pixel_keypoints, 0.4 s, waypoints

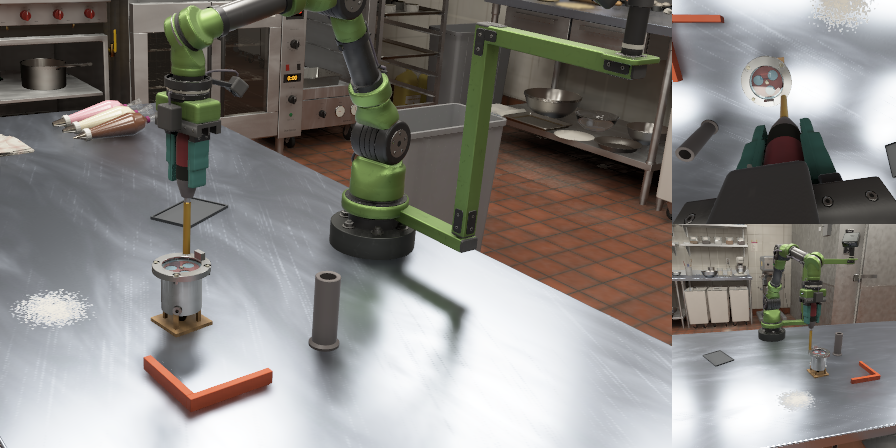R -228 -74 1331, -7 93 35, -76 -28 58, 36. Camera 657, 6 -93 -36

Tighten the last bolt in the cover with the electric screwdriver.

R352321502361441504342431500
